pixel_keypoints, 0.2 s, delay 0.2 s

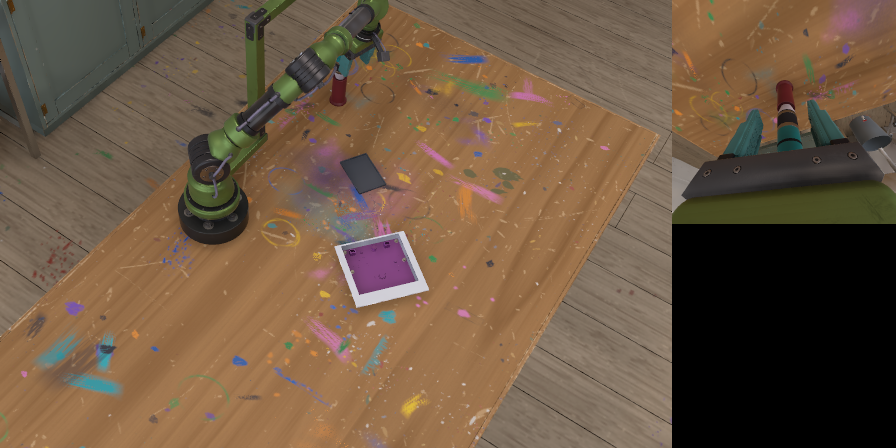R 48 -413 2134, -18 46 87, -74 52 -43, 64. Camera 1657, 6 -58 -81

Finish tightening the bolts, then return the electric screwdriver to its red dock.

R540223485541258486517279486
